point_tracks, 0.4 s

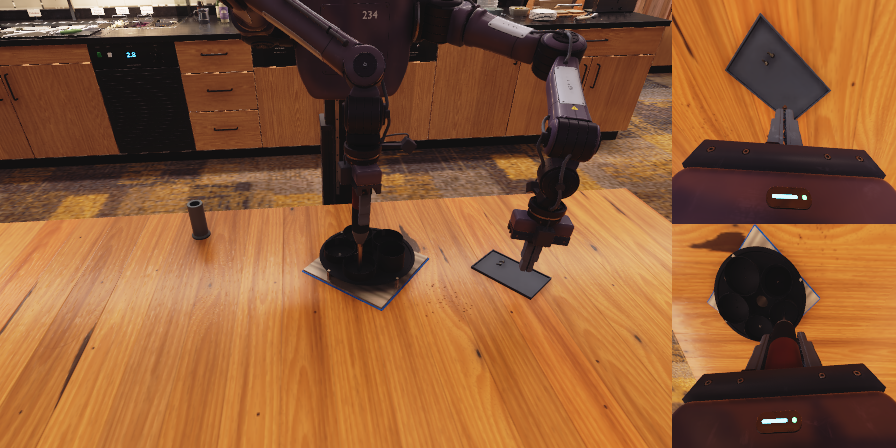R 51 -22 893, 1 83 56, 20 54 -82, 37. L 410 88 943, -5 85 53, 99 13 -11, 2. Base. Camera 1420, -1 -83 -55
0: (361.4, 158.2, 0.826)
1: (356.5, 204.8, 0.916)
2: (363.5, 219.5, 0.870)
10: (542.4, 216.1, 0.880)
11: (530.5, 264.4, 0.942)
12: (520.2, 263.0, 0.945)
base: (0.000, 0.000, 0.000)

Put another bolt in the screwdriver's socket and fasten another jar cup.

0: (360.8, 159.9, 0.829)
1: (356.8, 207.4, 0.915)
2: (362.5, 219.6, 0.876)
10: (536.1, 209.2, 0.895)
11: (516.3, 259.2, 0.948)
12: (507.8, 254.5, 0.958)
